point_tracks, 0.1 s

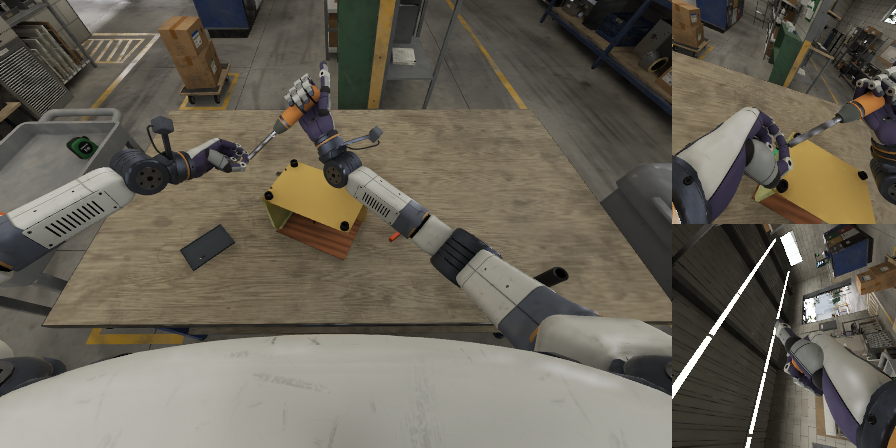R -83 -307 487, -49 -48 -73, -17 -77 61, 0, tips 66 95 79, 21 35 71, 5 31 65, -11 28 63, -28 41 73. L -213 -153 602, 84 17 51, 21 77 -60, 0, tips 18 -41 105, 19 -53 107, 6 -45 63, -11 -43 56, -22 -42 51. Base. Head 0 58. Camera 719, 0 -53 -85
0: (324.6, 117.6, 0.575)
1: (293.9, 72.1, 0.481)
2: (293.3, 68.3, 0.493)
3: (0.066, 0.095, 0.079)
4: (0.021, 0.035, 0.071)
5: (0.005, 0.031, 0.065)
6: (-0.011, 0.028, 0.063)
7: (-0.028, 0.041, 0.073)
10: (194.3, 145.3, 0.541)
11: (249.2, 164.0, 0.596)
12: (249.3, 159.0, 0.608)
13: (0.018, -0.041, 0.105)
14: (0.019, -0.053, 0.107)
15: (0.006, -0.045, 0.063)
16: (-0.011, -0.043, 0.056)
17: (-0.022, -0.042, 0.051)
base: (0.000, 0.000, 0.000)
head: (-0.001, 1.011)

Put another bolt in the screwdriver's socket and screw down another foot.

0: (324.0, 117.7, 0.573)
1: (293.5, 71.7, 0.479)
2: (292.8, 67.9, 0.492)
3: (0.064, 0.096, 0.080)
4: (0.022, 0.036, 0.067)
5: (0.005, 0.034, 0.059)
6: (-0.011, 0.031, 0.057)
7: (-0.028, 0.042, 0.071)
10: (194.4, 147.7, 0.527)
11: (250.0, 163.9, 0.596)
12: (249.0, 158.2, 0.606)
13: (0.020, -0.045, 0.104)
14: (0.020, -0.048, 0.103)
17: (-0.021, -0.042, 0.051)
